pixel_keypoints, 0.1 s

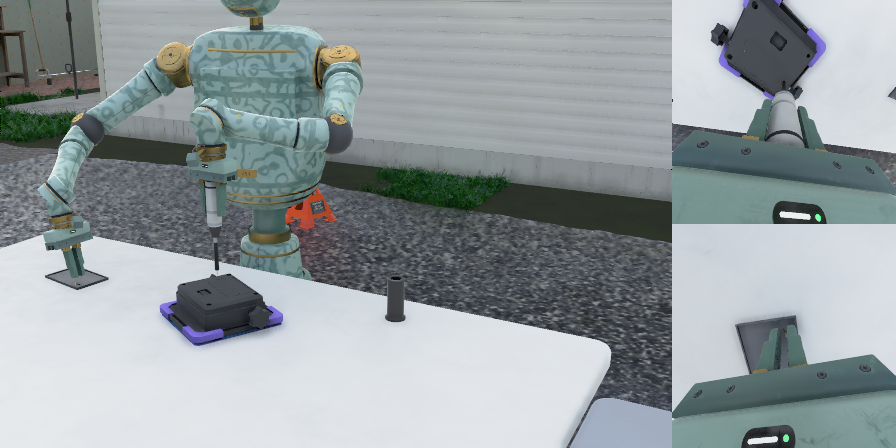R -665 124 2026, 19 97 16, -57 25 -78, 11. L -283 -34 1823, -1 96 28, -84 -15 52, 34. Base. Camera 742, -1 -96 -29

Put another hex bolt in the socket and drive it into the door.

R232507501248570501239577501 L377402499375477494382479503
